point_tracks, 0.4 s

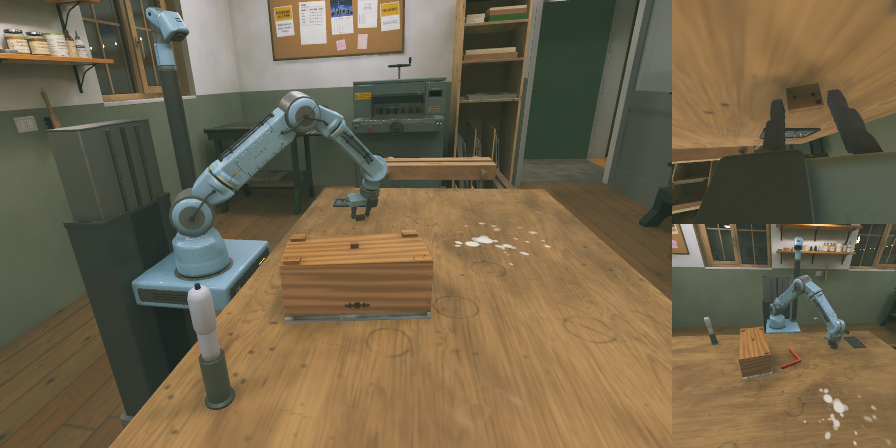R 109 -40 1374, -8 75 65, -94 16 -30, 44. Base. Camera 479, -5 -93 -35
0: (369.6, 185.2, 1.296)
1: (372.9, 210.9, 1.384)
2: (356.9, 213.5, 1.364)
base: (0.000, 0.000, 0.000)

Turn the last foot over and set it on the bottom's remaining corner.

0: (362.2, 178.5, 1.351)
1: (372.3, 209.8, 1.389)
2: (356.4, 212.4, 1.370)
